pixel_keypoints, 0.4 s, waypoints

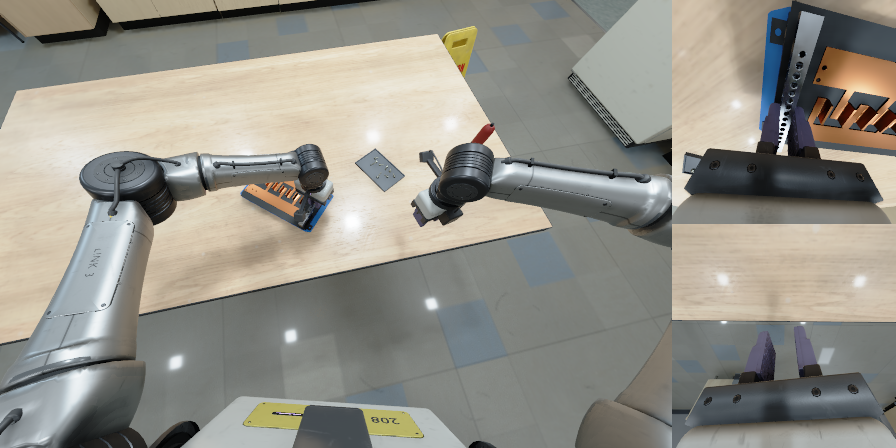R 216 -21 533, 0 36 93, 92 -37 14, 27. L -60 -74 685, 0 36 93, -87 -46 17, 14. Base. Camera 649, 0 -36 -93

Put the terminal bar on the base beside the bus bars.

R613448500 L476431504477461501482466505
